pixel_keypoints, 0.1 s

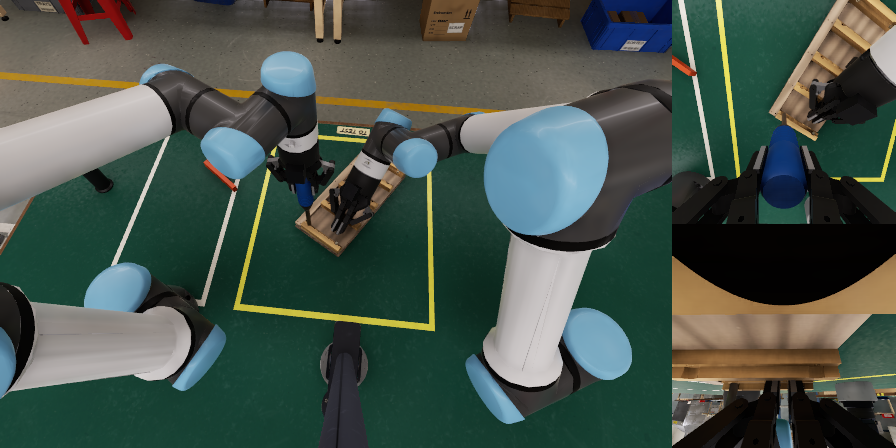R 10 0 911, -44 83 36, 79 54 -29, 8. L -68 -83 764, 0 47 88, 99 9 -5, 35. Camera 845, 0 -47 -88

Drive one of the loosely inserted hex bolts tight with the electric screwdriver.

R525438501498493503508505500 L462387504476443504457441503
